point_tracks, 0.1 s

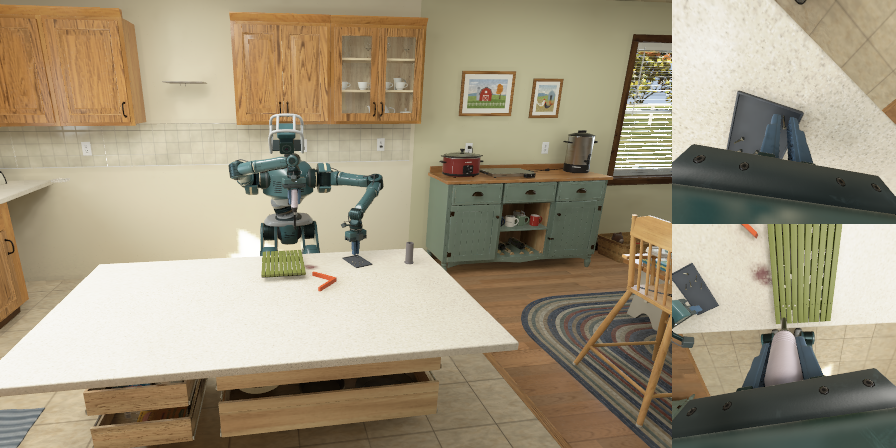R -210 -114 2107, -1 96 28, -95 8 -31, 33. L 104 149 2220, 0 96 29, 83 -16 54, 11. Base. Camera 1568, 0 -96 -29
0: (292.9, 176.9, 2.073)
1: (298.6, 200.1, 2.115)
2: (288.3, 200.9, 2.099)
10: (354.9, 229.6, 2.185)
11: (356.9, 250.5, 2.228)
12: (352.2, 251.7, 2.212)
base: (0.000, 0.000, 0.000)

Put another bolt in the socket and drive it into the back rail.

0: (292.8, 176.7, 2.073)
1: (295.5, 200.1, 2.110)
2: (291.4, 200.4, 2.103)
10: (355.3, 231.9, 2.187)
11: (357.3, 252.8, 2.230)
12: (352.6, 253.9, 2.213)
